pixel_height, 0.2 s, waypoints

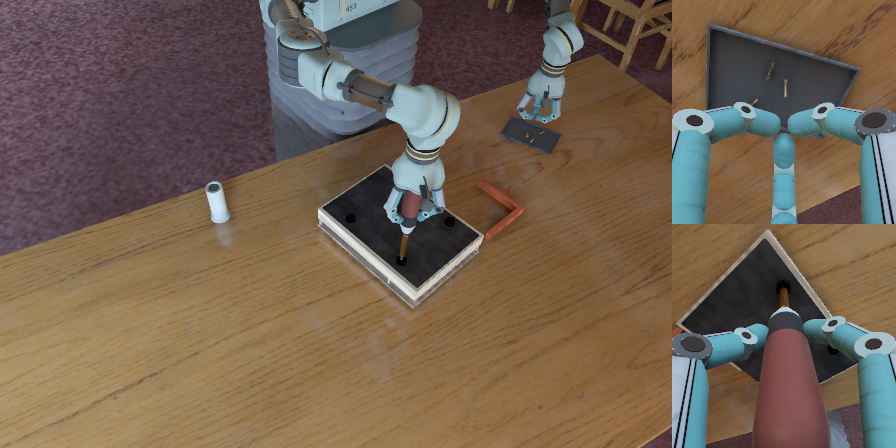R 152 781 677, -2 100 -1, -89 -1 45, 25, tips 0 -21 145, 23 12 146, -13 7 143. L 556 942 1162, 0 100 0, -97 0 -22, 9, tips 0 12 133, 11 -6 133, -11 -6 132. Base. Camera 1002, 1 77 64, 100 -1 0

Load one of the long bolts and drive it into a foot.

R409211218500500500485t502523487i469473474m512493492 L533117060500500500501t500499500i500500500m500500500 B500500500
